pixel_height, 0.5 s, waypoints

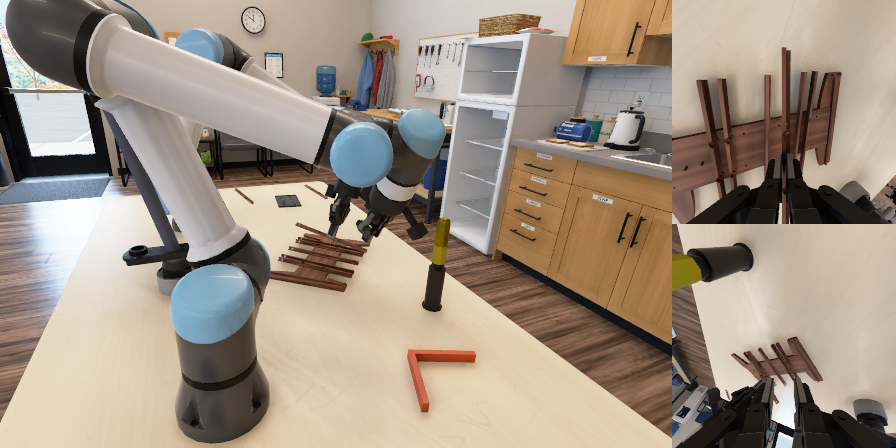R 89 311 744, -17 83 53, -72 26 -65, 22. L 6 415 1002, -30 91 -27, -31 -36 -88, 3. Camera 521, 1 37 93, 100 -3 0

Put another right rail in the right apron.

R372230210500500500500 L326233070531503465497
